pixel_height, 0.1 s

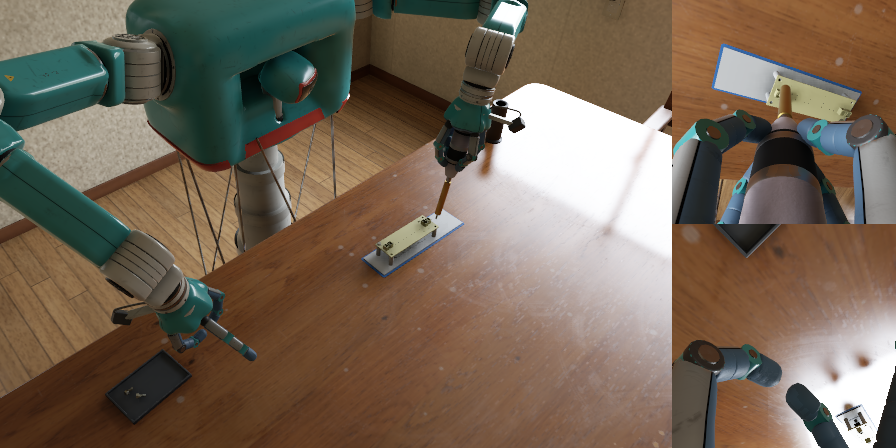R -196 714 536, 24 94 24, 54 -34 77, 10, tips 0 -12 111, 96 0 109, 0 12 111, -96 0 108. L 230 631 872, -16 98 -14, 30 -9 -95, 26, tips 0 21 121, 20 0 122, 0 -19 122, -19 0 122. Base. Camera 816, 0 67 74, 100 -1 0

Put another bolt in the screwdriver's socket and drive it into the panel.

R190340093486473502500t500500500i499500500m500500500r500500500 L453161183500500500485t500475484i458506460m500537468r542508462 B500500500
